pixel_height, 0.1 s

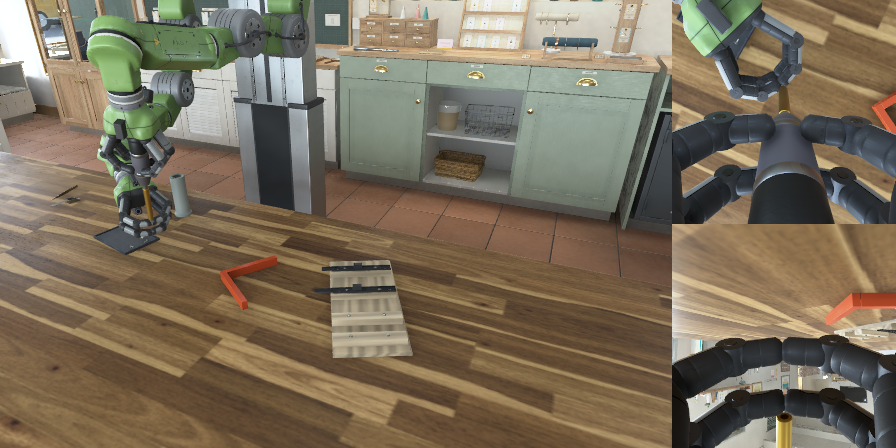R -412 493 939, 49 50 -71, 82 0 57, 0, tips 18 -6 130, 18 6 129, -18 7 129, -18 -7 129. L -390 335 895, -12 96 27, 98 15 -9, 13, tips 18 16 129, 18 -13 128, -18 -12 129, -18 14 129. Base. Camera 589, -1 46 89, 100 1 0

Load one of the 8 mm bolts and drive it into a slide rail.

R151228102t500503498i500496498m500497498r500503498 L141169255500500500487t500499500i501505497m501502499r501493495 B500500500
